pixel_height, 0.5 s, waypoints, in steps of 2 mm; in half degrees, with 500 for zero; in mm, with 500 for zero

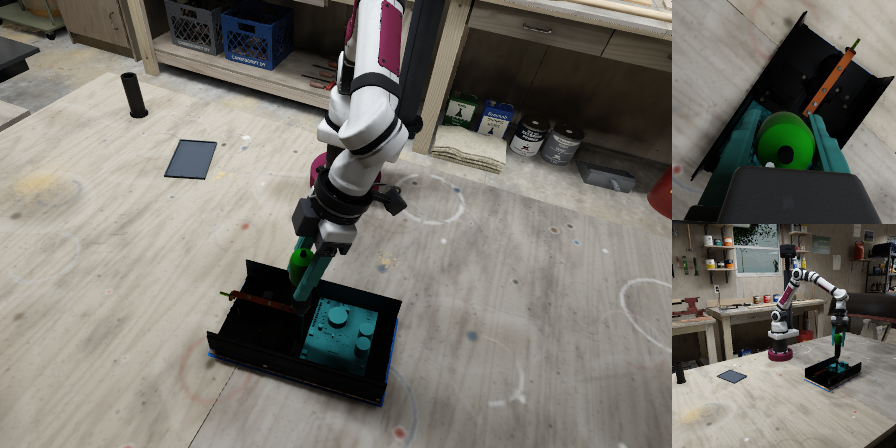R -12 475 349, -29 95 -8, -26 0 97, 37. Camera 1432, 6 72 69, 100 -8 0

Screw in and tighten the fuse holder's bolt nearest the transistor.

R298279478500500500483
